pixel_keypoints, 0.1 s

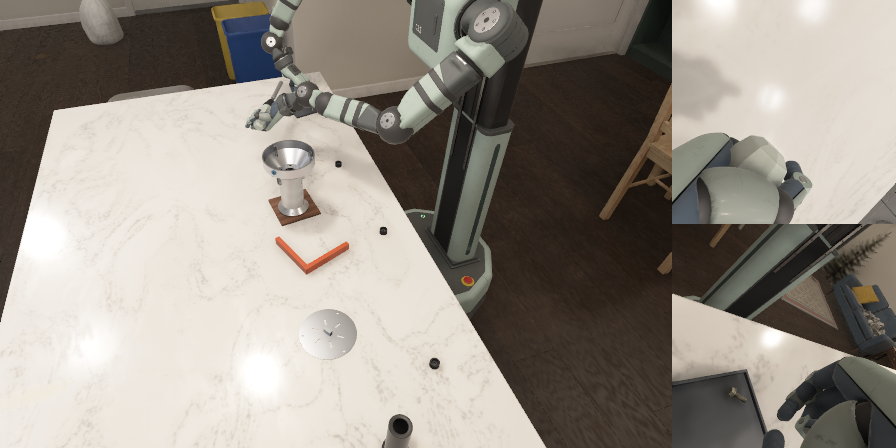R -119 -432 1587, 2 76 65, 83 35 -43, 4, tips 14 28 90, 15 51 91, 5 37 62, -8 34 56. L -265 -307 1333, -99 -11 -6, 12 -64 -76, 0, tips 31 -52 87, 17 -30 65, 5 -27 61, -7 -24 58. Base. Camera 1613, -1 -71 -70

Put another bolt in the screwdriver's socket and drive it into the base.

R465260499466311497469311500t500500500i500500500m500500500r500500500 L449348503408337504408346504t497489493i501494478m500490485r499490483 B500500500
